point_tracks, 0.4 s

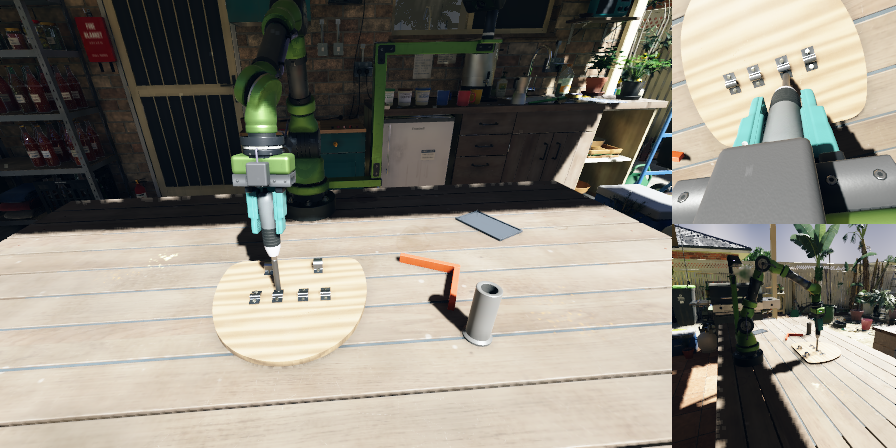R -119 2 545, 0 95 32, -100 -2 6, 32. Camera 422, -2 -88 -47
0: (262.6, 155.0, 0.507)
1: (282.3, 224.3, 0.544)
2: (253.5, 223.8, 0.547)

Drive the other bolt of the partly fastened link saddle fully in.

0: (262.8, 157.6, 0.509)
1: (273.8, 226.4, 0.547)
2: (262.4, 226.1, 0.548)
